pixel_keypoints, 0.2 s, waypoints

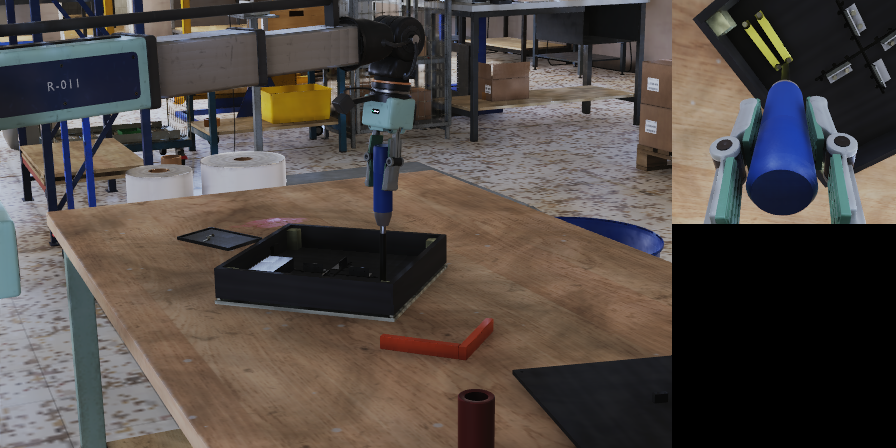R 74 -73 1818, -9 98 16, -61 -19 77, 31. Base. Camera 583, -2 -97 -25

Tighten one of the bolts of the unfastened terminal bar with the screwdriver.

R552325500552438502537431498
